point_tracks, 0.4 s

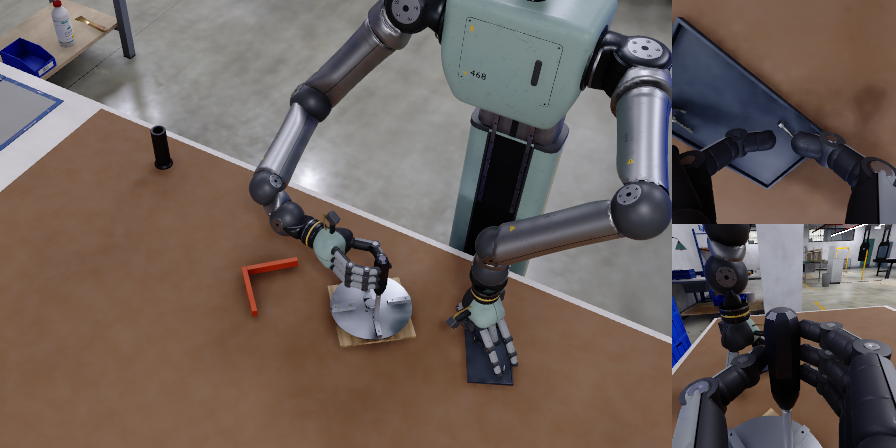R 85 94 1670, 81 45 -36, -58 56 -60, 23, tips 0 -21 145, 23 20 146, 0 19 146, -23 19 147. L 304 246 1784, -1 70 72, -53 -61 59, 11, tips 0 15 128, 23 -100 132, 0 -14 130, -23 -98 132. Base. Camera 1477, 2 -68 -73
0: (329.1, 242.0, 1.714)
1: (382.6, 263.1, 1.683)
2: (371.2, 275.4, 1.658)
3: (0.000, -0.021, 0.145)
4: (0.023, 0.020, 0.146)
5: (0.000, 0.019, 0.146)
6: (-0.023, 0.019, 0.147)
10: (482.2, 301.3, 1.698)
11: (470.1, 331.0, 1.793)
12: (479.3, 341.0, 1.775)
13: (0.000, 0.015, 0.128)
14: (0.023, -0.100, 0.132)
15: (0.000, -0.014, 0.130)
16: (-0.023, -0.098, 0.132)
base: (0.000, 0.000, 0.000)

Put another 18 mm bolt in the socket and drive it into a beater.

0: (328.9, 243.3, 1.717)
1: (380.2, 266.6, 1.683)
2: (372.8, 274.7, 1.666)
3: (0.000, 0.006, 0.132)
4: (0.023, 0.005, 0.141)
5: (0.000, 0.005, 0.141)
6: (-0.023, 0.004, 0.142)
10: (481.6, 304.4, 1.706)
11: (469.5, 333.7, 1.801)
12: (478.9, 344.0, 1.782)
13: (0.000, 0.016, 0.129)
14: (0.023, -0.102, 0.129)
15: (0.000, -0.014, 0.131)
16: (-0.023, -0.102, 0.130)
